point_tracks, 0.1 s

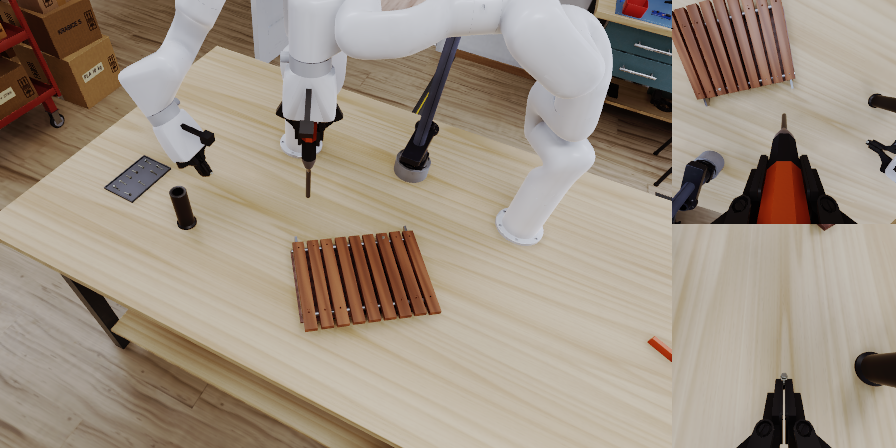R -345 -147 1130, 39 71 59, -43 70 -56, 2. L -55 -188 895, -6 62 78, -100 -6 -3, 30. Camera 887, 8 -62 -78
0: (173.2, 127.3, 1.060)
1: (204.0, 163.6, 1.136)
2: (198.8, 168.9, 1.124)
10: (309.2, 79.8, 0.802)
11: (296.0, 130.5, 0.894)
12: (320.7, 132.1, 0.896)

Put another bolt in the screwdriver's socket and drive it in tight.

0: (188.5, 132.9, 1.070)
1: (223.4, 167.6, 1.130)
2: (218.9, 172.6, 1.119)
10: (296.3, 73.8, 0.801)
11: (291.5, 125.6, 0.894)
12: (301.2, 126.3, 0.895)
